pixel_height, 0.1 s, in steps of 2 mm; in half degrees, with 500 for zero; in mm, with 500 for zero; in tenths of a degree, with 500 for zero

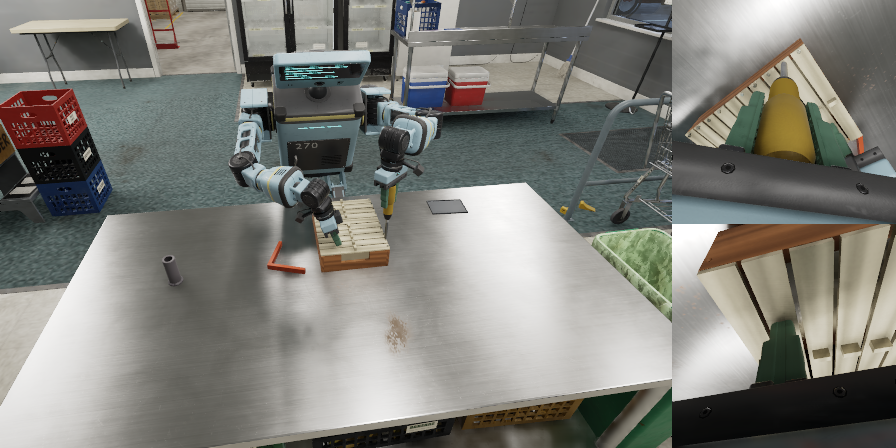R 5 829 1015, 33 94 4, -15 1 99, 0. L 167 682 1040, 0 100 0, -66 0 -75, 37. Base. Camera 1681, 0 60 80, 100 0 0

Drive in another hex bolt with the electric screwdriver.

R337242424501500501500 L388200500500500500490
